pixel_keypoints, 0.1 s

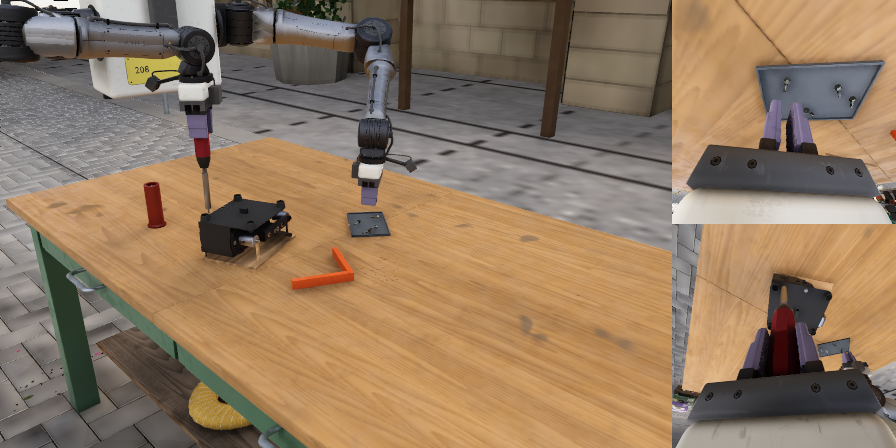R -287 -200 1275, 1 92 40, 6 -40 92, 30. L 86 -65 1553, -4 91 40, -17 39 -90, 11. Base. Camera 1363, -2 -92 -39

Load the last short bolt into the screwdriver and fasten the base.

R361275500364362511367358489 L535395500 B500500500
